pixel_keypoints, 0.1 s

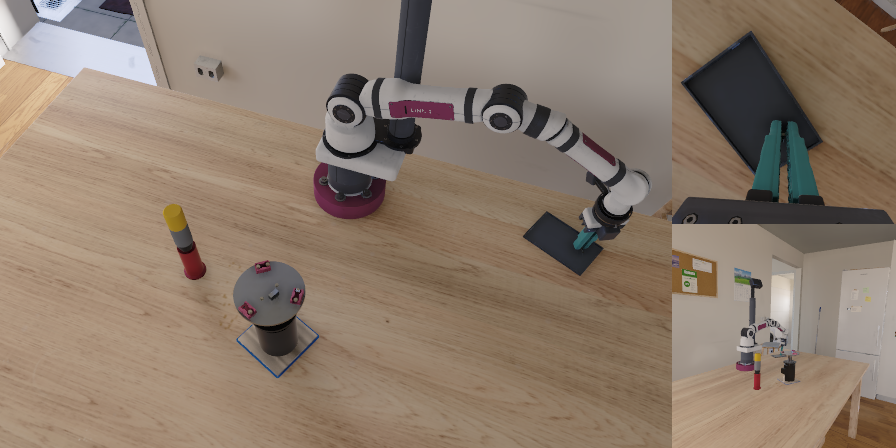R 544 43 1316, -1 46 89, 99 -11 6, 6. Camera 1118, -1 -58 -82

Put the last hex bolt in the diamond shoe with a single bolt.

R766486496740526496748524496
